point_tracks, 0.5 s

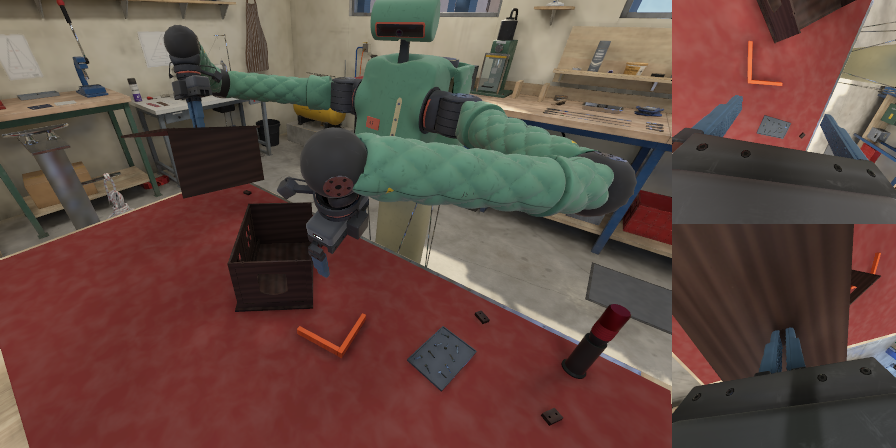R -397 -287 878, 9 96 28, 84 8 -53, 8. L 11 40 561, 6 56 82, 55 -71 44, 110. Base. Camera 1434, 1 -83 -56
0: (188.7, 78.6, 0.844)
1: (195.0, 124.2, 0.885)
2: (200.7, 123.3, 0.871)
10: (337.3, 204.5, 0.462)
11: (359.3, 219.8, 0.590)
12: (320.8, 271.7, 0.532)
base: (0.000, 0.000, 0.000)

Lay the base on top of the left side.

0: (211.2, 78.3, 0.780)
1: (217.4, 127.2, 0.827)
2: (223.4, 127.0, 0.820)
10: (313.6, 225.1, 0.482)
11: (348.7, 236.4, 0.602)
12: (293.8, 274.7, 0.571)
